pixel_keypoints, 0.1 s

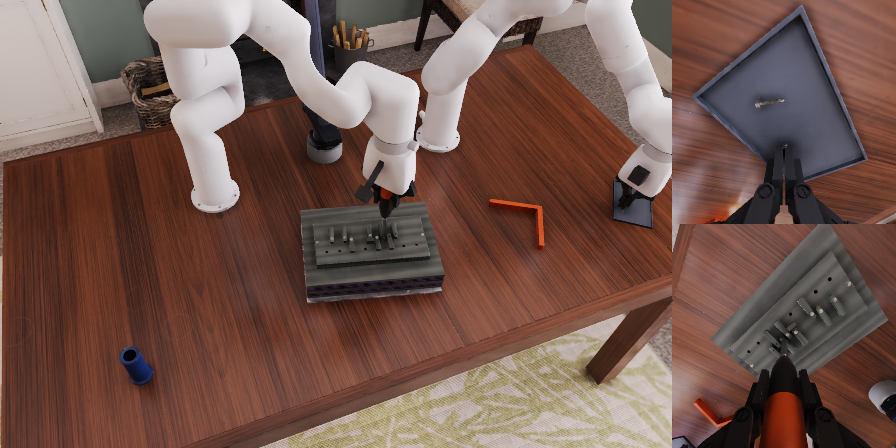R 108 -60 1187, 0 65 76, -81 -45 38, 30. L 755 -64 1448, -13 70 70, 63 60 -49, 2. Camera 1861, 1 -64 -77

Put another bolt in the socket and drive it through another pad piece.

R553397505552462509545456500 L812408500791465501785459499
